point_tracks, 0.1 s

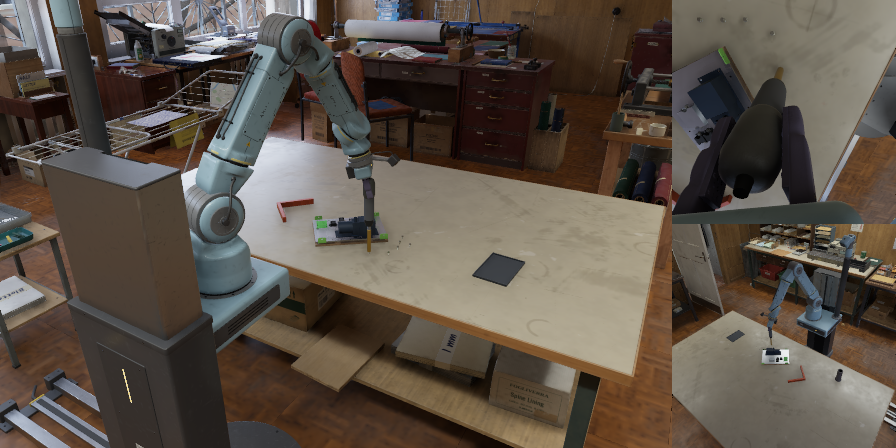R 93 -85 1482, 27 88 39, -11 43 -90, 34. Base. Camera 1543, -2 -90 -44
0: (357.5, 152.0, 1.435)
1: (369.1, 188.7, 1.506)
2: (368.2, 196.2, 1.458)
base: (0.000, 0.000, 0.000)

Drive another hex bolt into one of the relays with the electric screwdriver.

0: (357.5, 150.9, 1.434)
1: (369.0, 188.7, 1.498)
2: (368.3, 194.2, 1.463)
